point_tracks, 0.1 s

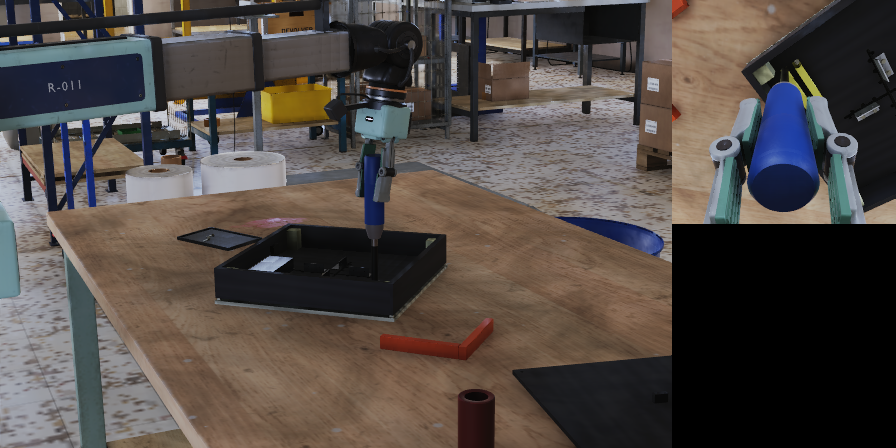R 58 -53 1747, -12 98 15, -61 -19 77, 31. Base. Camera 583, -2 -97 -25
0: (382.3, 112.5, 1.730)
1: (382.7, 191.9, 1.727)
2: (361.9, 186.3, 1.767)
base: (0.000, 0.000, 0.000)

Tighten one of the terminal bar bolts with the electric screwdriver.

0: (381.7, 114.1, 1.730)
1: (381.2, 193.0, 1.732)
2: (364.4, 188.6, 1.764)
